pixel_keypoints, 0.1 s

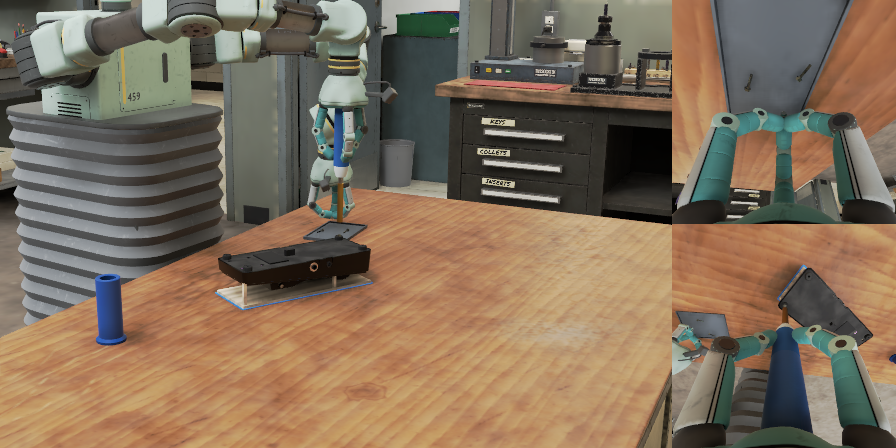R 12 -134 1829, -2 96 26, -74 16 -65, 22, tips 0 -17 146, 18 9 146, -17 11 146. L -7 -16 2198, 3 91 42, -94 17 -31, 0, tips 0 7 133, 7 -4 133, -7 -4 133. Base. Camera 576, 0 -97 -26

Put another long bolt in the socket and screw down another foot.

R506297500510390497499392502t500524486i467483476m532481476 L495414500490489499501486500t500495497i494504495m506503495 B500500500
